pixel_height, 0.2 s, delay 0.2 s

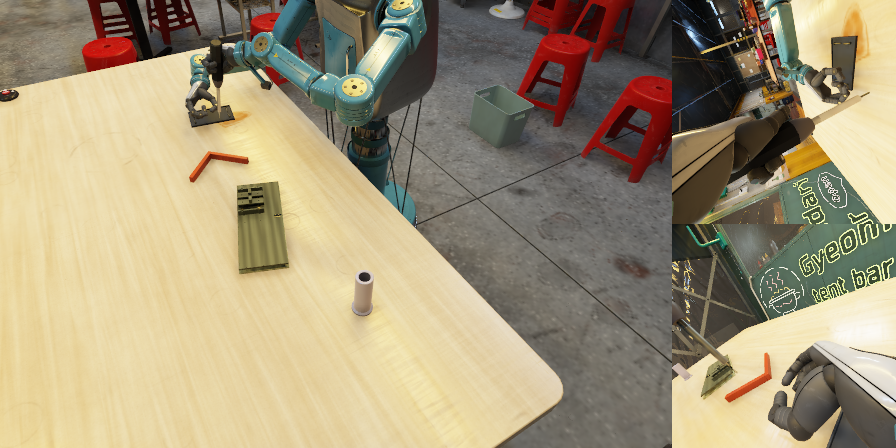R -402 767 1267, 69 37 -62, -69 7 -72, 3, tips 18 33 106, 18 60 108, 6 43 74. L -373 568 1145, -86 39 -33, 39 7 -92, 0, tips 67 -96 78, 21 -32 74, 4 -29 65. Base. Camera 833, 0 71 71, 100 -1 0

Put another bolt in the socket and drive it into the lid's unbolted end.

R206107068526509522499t500500500i500500500m500500499 L202085278495487491500t498500502i500499492m501494493 B500500500
